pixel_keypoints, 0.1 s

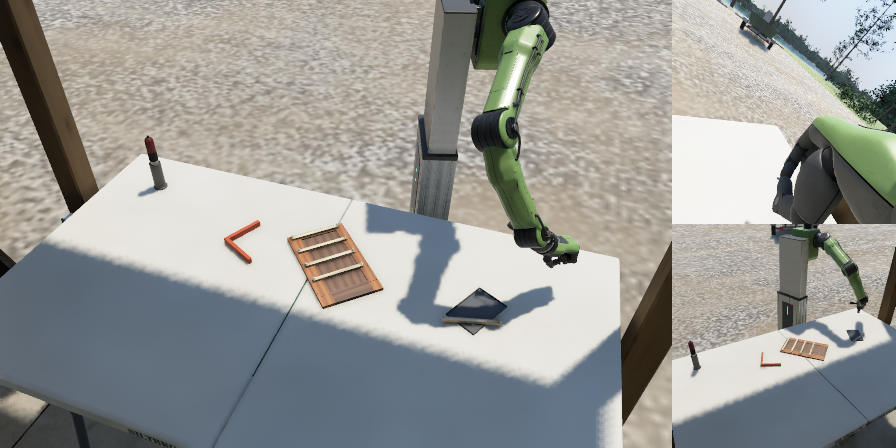R 623 112 1576, 22 71 67, 90 -41 14, 0, tips 18 39 106, 19 52 108, 7 44 68, -10 41 61. Base. Camera 1197, -1 -76 -65

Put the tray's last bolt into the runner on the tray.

R722514500717561500723556500t500502499i501498498m500500501r500500500 B515500513
